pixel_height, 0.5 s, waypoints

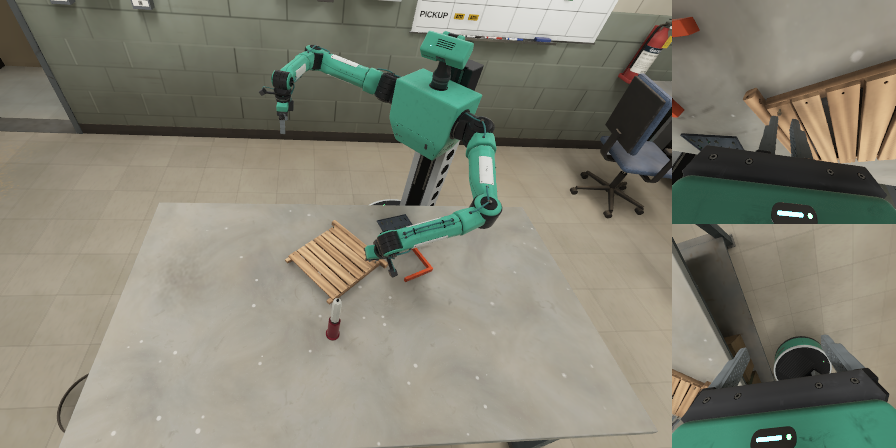R -173 876 1437, 0 100 1, 0 -1 100, 106. L 229 1073 836, -9 91 39, -98 -1 -19, 18. Base. Camera 1127, 6 73 68, 100 -8 0

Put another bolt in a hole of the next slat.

R283123252500500500500 L376260053499495499500 B500500500
